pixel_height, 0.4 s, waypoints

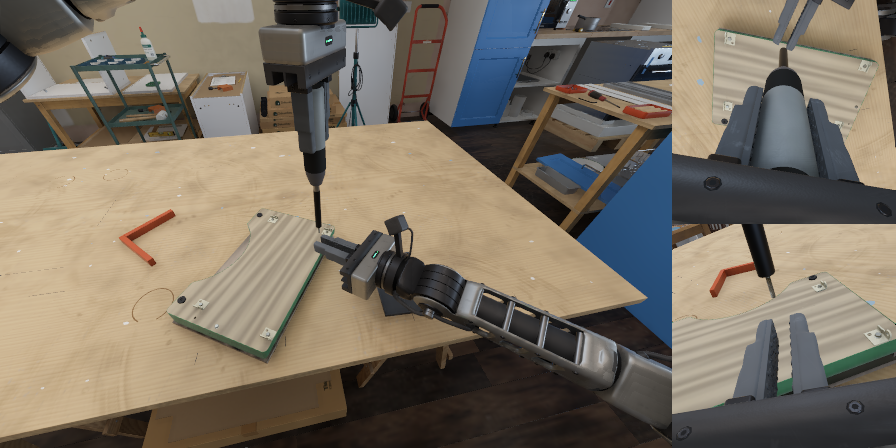R -22 350 332, -82 12 55, 56 0 83, 11. L -29 145 337, 1 100 0, -38 0 -93, 32. Base. Head 4 42. Camera 459, 0 67 74, 100 0 0

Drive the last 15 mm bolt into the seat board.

R326245110499500498500 L309137314500496500468 B500500500 E499500
